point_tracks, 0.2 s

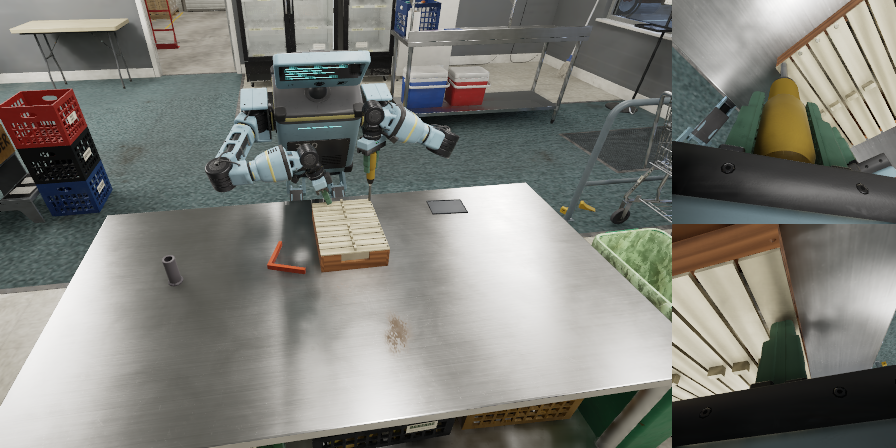R -29 -90 1510, 34 73 59, -14 -58 80, 0. L 129 -211 1451, 2 81 59, -66 45 -60, 37. Base. Camera 1681, 0 -80 -60
0: (316.0, 174.9, 1.439)
1: (327.8, 201.2, 1.502)
2: (327.2, 198.5, 1.518)
10: (371.1, 136.0, 1.380)
11: (365.1, 169.1, 1.434)
12: (374.4, 163.5, 1.468)
base: (0.000, 0.000, 0.000)

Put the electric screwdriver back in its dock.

0: (316.3, 175.7, 1.440)
1: (328.0, 202.0, 1.503)
2: (327.3, 199.3, 1.519)
10: (371.2, 137.9, 1.384)
11: (366.0, 170.3, 1.441)
12: (373.7, 165.6, 1.469)
